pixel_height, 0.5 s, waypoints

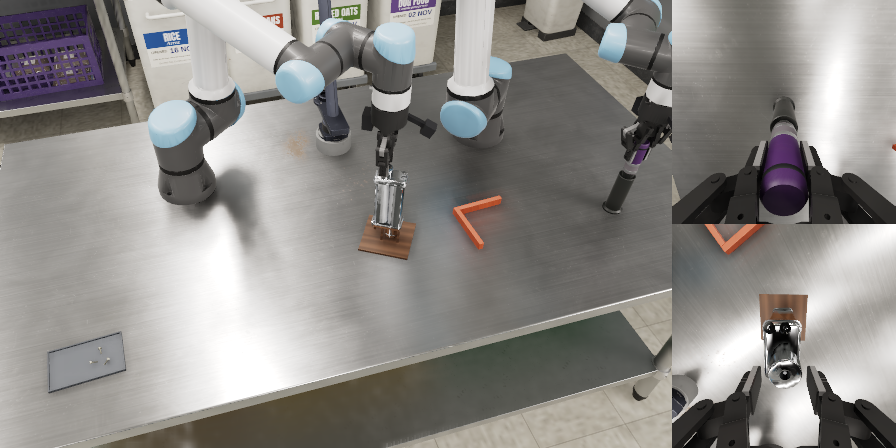R 103 803 967, 0 100 0, -25 -1 -97, 46. L 699 860 1064, 0 100 0, -96 0 -28, 32. Camera 1043, 0 72 70, 100 1 0

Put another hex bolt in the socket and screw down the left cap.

R372151278500505499462 L637151183500500500490
